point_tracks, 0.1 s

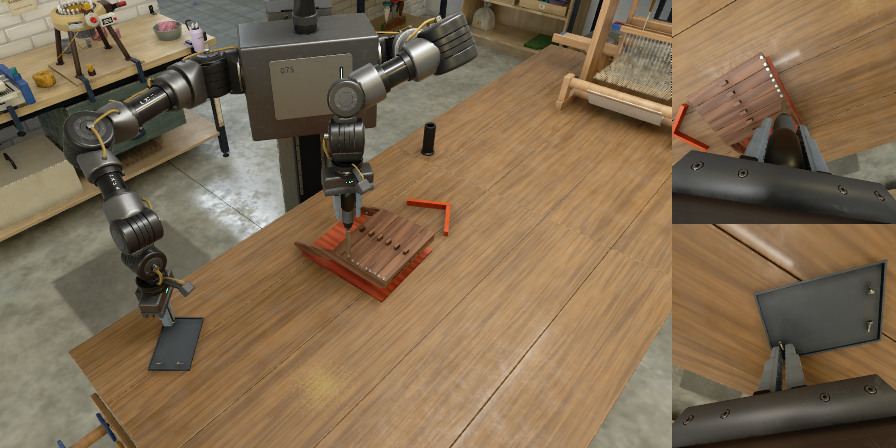R -409 231 1243, 3 75 66, -3 67 -75, 7. L 28 -28 1200, 3 75 66, -98 14 -11, 35. Base. Camera 1008, -3 -75 -66
0: (154.0, 285.1, 1.163)
1: (168.8, 313.5, 1.252)
2: (165.8, 322.3, 1.233)
10: (346.1, 169.5, 1.121)
11: (335.5, 212.7, 1.197)
12: (358.3, 209.6, 1.203)
base: (0.000, 0.000, 0.000)

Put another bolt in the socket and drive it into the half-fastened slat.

0: (154.7, 286.6, 1.168)
1: (169.3, 314.6, 1.258)
2: (166.2, 323.9, 1.237)
10: (345.9, 170.9, 1.124)
11: (337.3, 213.6, 1.201)
12: (355.9, 211.1, 1.206)
base: (0.000, 0.000, 0.001)
